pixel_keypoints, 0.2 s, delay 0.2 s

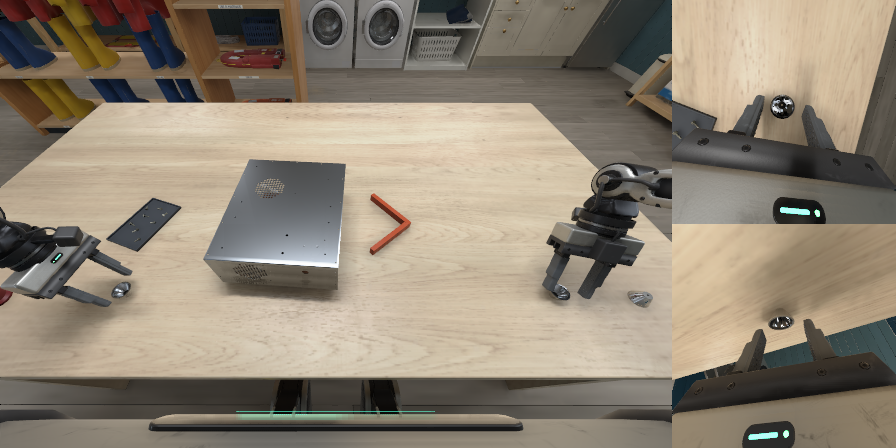R 457 125 475, -13 93 34, 97 20 -16, 54. L -440 122 474, 31 61 73, -12 79 -60, 54. Base. Head 0 52. Camera 492, 0 -61 -79

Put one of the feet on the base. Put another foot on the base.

R752514523 L212549526269621523294570521 B500500500
